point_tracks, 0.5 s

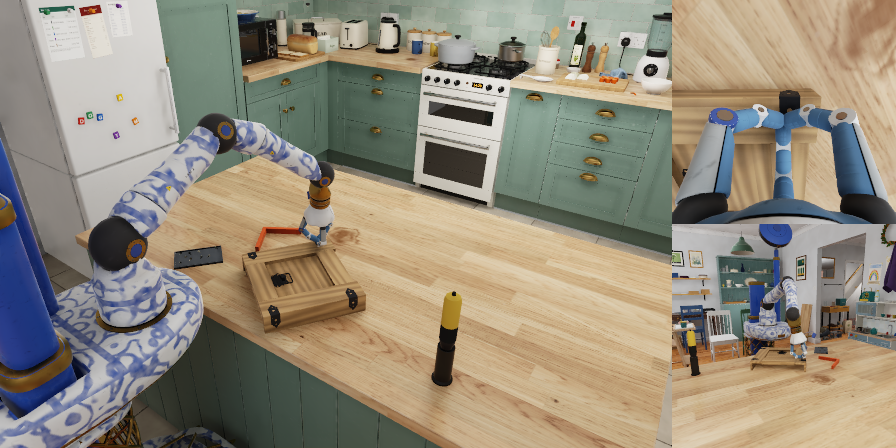R -57 53 1542, -6 76 65, 98 18 -11, 0, tips 0 -8 132, 7 4 131, -8 3 132. Base. Camera 868, 0 -87 -49
0: (318.3, 210.2, 1.465)
1: (313.5, 239.7, 1.544)
2: (319.8, 240.8, 1.541)
3: (0.000, -0.008, 0.132)
4: (0.007, 0.004, 0.131)
5: (-0.008, 0.003, 0.132)
base: (0.000, 0.000, 0.000)

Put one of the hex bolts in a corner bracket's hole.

0: (318.2, 210.7, 1.466)
1: (313.4, 240.1, 1.545)
2: (319.7, 241.3, 1.543)
3: (0.000, -0.005, 0.130)
4: (0.004, 0.001, 0.129)
5: (-0.005, 0.001, 0.130)
